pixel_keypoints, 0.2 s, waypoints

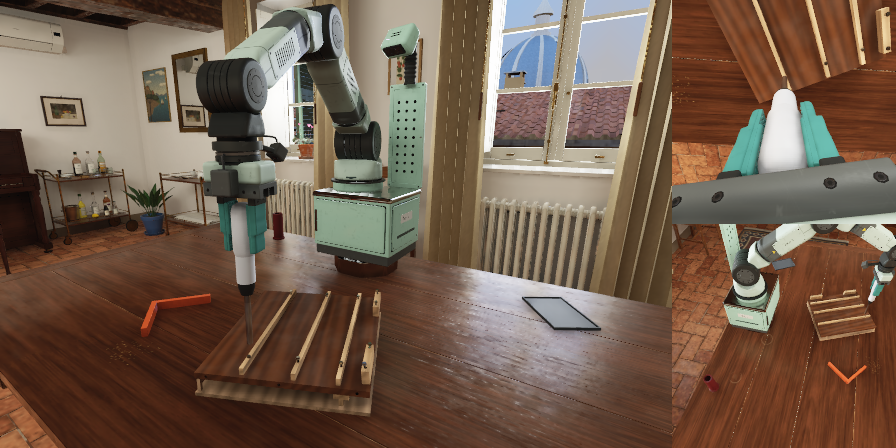R -139 28 553, 1 97 25, 94 8 -34, 34. Camera 406, -1 -97 -24

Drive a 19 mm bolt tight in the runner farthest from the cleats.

R403402497403520487414522508
